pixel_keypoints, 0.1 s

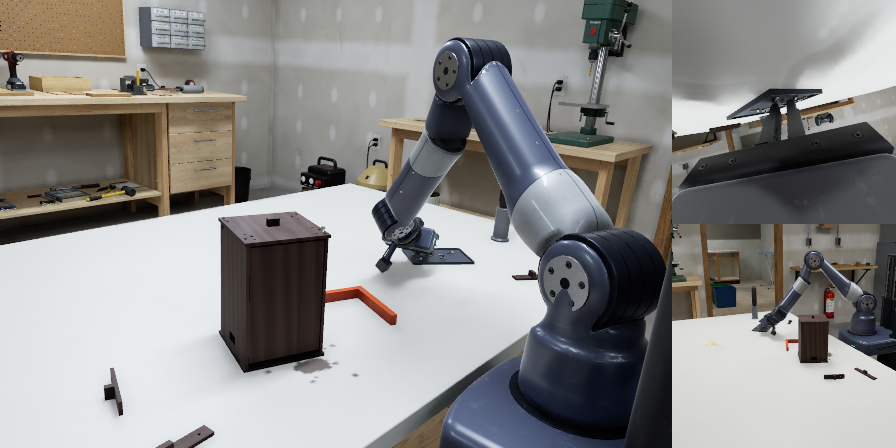R 197 62 1276, 38 34 86, -87 -19 46, 11. Base. Camera 436, 6 -96 -29

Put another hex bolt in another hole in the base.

R570516502590541502577537502 B500500500
